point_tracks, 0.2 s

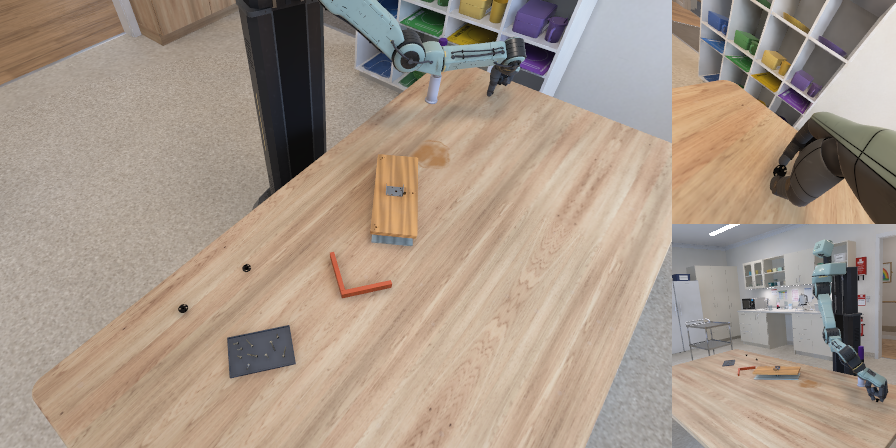R 585 -506 1581, -7 55 83, 52 -69 51, 9, tips 20 36 149, 21 75 150, 8 53 86, -13 49 76. Base. Camera 945, 0 -63 -78
0: (504.2, 59.9, 1.481)
1: (489.9, 90.0, 1.573)
2: (492.5, 85.9, 1.588)
3: (0.020, 0.036, 0.149)
4: (0.021, 0.075, 0.150)
5: (0.008, 0.053, 0.086)
6: (-0.013, 0.049, 0.076)
base: (0.000, 0.000, 0.000)

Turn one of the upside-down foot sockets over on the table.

0: (500.3, 58.4, 1.486)
1: (490.2, 89.8, 1.574)
2: (491.7, 86.1, 1.588)
3: (0.020, 0.038, 0.148)
4: (0.021, 0.073, 0.150)
5: (0.008, 0.052, 0.086)
6: (-0.013, 0.049, 0.077)
